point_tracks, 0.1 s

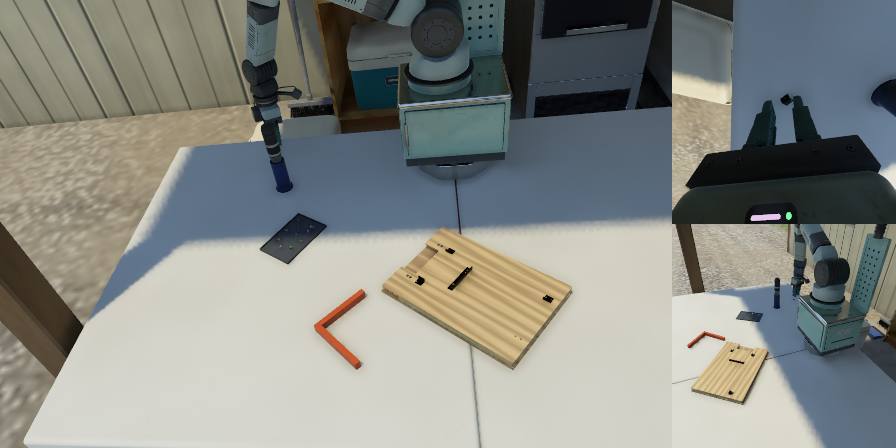R -181 -249 1580, 11 75 66, 36 59 -73, 27. Camera 1654, -16 -73 -67
0: (266.0, 102.0, 1.501)
1: (271.5, 134.7, 1.597)
2: (275.9, 142.2, 1.563)

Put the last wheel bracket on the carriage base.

0: (267.7, 100.3, 1.507)
1: (268.5, 135.7, 1.594)
2: (277.4, 141.1, 1.564)
